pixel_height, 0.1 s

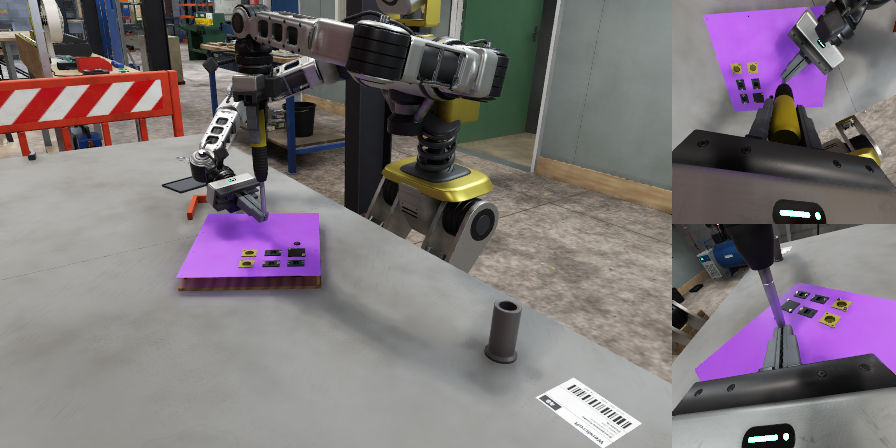R -159 409 1013, 70 33 -63, -67 0 -74, 1. L -153 234 1005, 0 100 0, 24 0 97, 30. Base. Camera 485, 0 39 92, 100 0 0

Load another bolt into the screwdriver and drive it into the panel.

R260214076500500500499 L257134251500448500490 B500500500
